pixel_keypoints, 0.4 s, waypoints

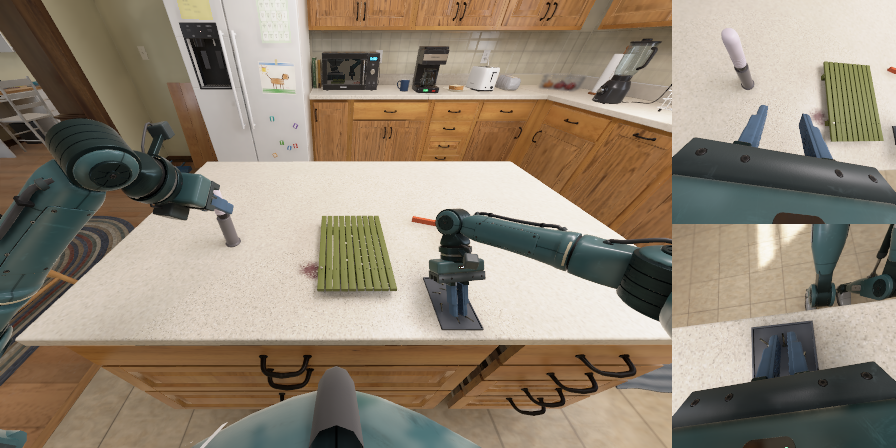R 288 203 529, 6 100 2, -99 7 -8, 12. L -246 -35 455, 11 20 97, 98 11 -13, 45. Base. Head 0 39. Camera 520, 0 -78 -63

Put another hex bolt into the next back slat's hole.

R615557520 L329441499 B500500500 E499500
